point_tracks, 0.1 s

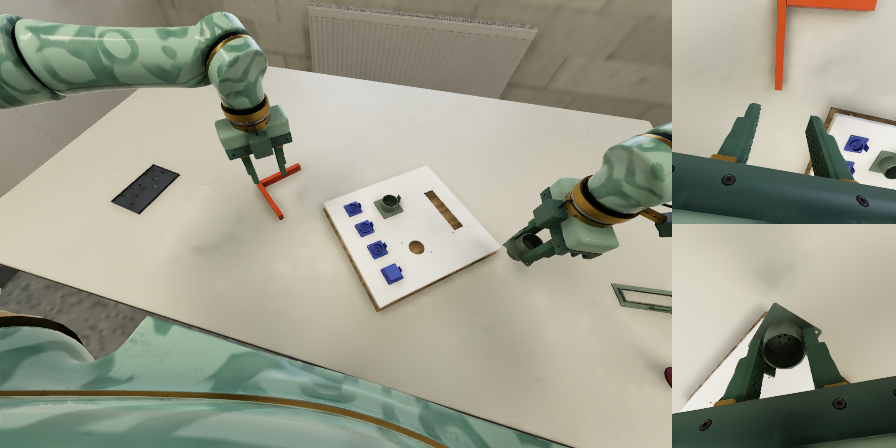R 356 36 445, 3 48 88, -18 87 -47, 38. L -136 -104 493, 0 52 85, 91 -36 22, 46. Base. Head 15 58. Camera 515, 0 -53 -85
0: (588.3, 207.4, 0.339)
1: (527.0, 228.7, 0.458)
2: (533.2, 257.2, 0.431)
10: (249.8, 118.6, 0.390)
11: (283.2, 166.4, 0.500)
12: (251.6, 176.5, 0.485)
base: (0.000, 0.000, 0.000)
head: (0.260, 1.013)

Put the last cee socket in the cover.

0: (561.4, 205.7, 0.341)
1: (512.7, 228.1, 0.458)
2: (506.3, 251.8, 0.438)
10: (249.9, 118.5, 0.390)
11: (283.3, 166.3, 0.500)
12: (251.7, 176.5, 0.485)
